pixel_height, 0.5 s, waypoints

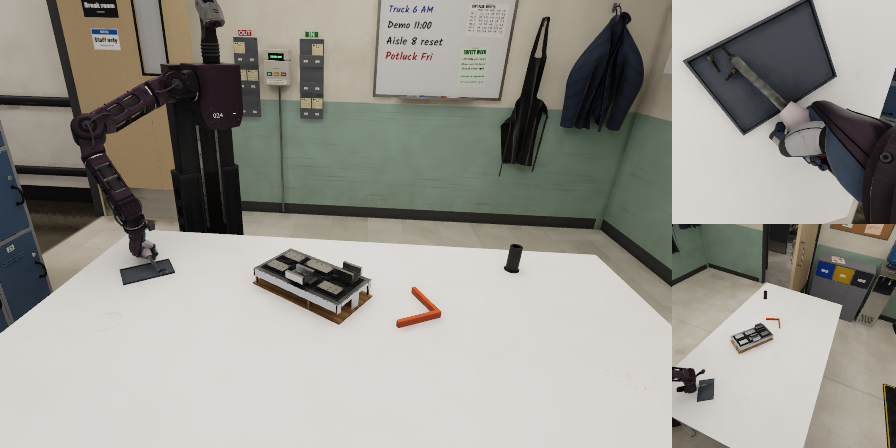R -585 655 1200, 41 66 63, -54 73 -42, 0, tips 30 53 86, 17 29 60, 5 28 60, -7 24 56, -18 24 55. Base. Camera 671, 1 41 91, 100 -2 0

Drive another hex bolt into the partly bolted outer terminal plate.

R156252018507504492500t499502499i502509486m500510489r499511490l500510483 B500500500
